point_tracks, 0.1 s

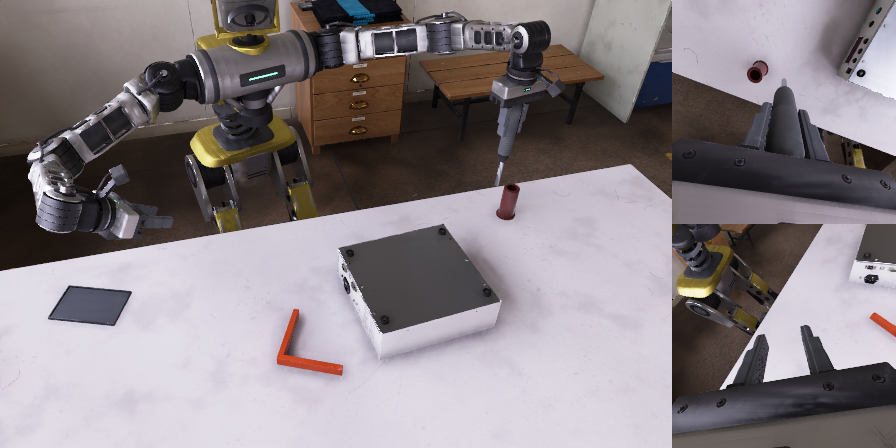R -348 -14 1120, 52 3 85, 77 42 -49, 40. L 389 -214 1278, -1 76 65, -90 27 -33, 30. Base. Camera 1710, 0 -76 -65
0: (104.7, 212.6, 1.018)
1: (148.3, 209.5, 1.135)
2: (167.2, 222.0, 1.106)
10: (520.2, 77.8, 1.200)
11: (499.5, 129.9, 1.270)
12: (517.5, 125.1, 1.286)
base: (0.000, 0.000, 0.000)

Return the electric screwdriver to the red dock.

0: (104.6, 212.6, 1.018)
1: (148.2, 209.4, 1.135)
2: (167.1, 222.0, 1.106)
10: (533.1, 72.6, 1.221)
11: (517.9, 123.0, 1.295)
12: (524.4, 120.7, 1.303)
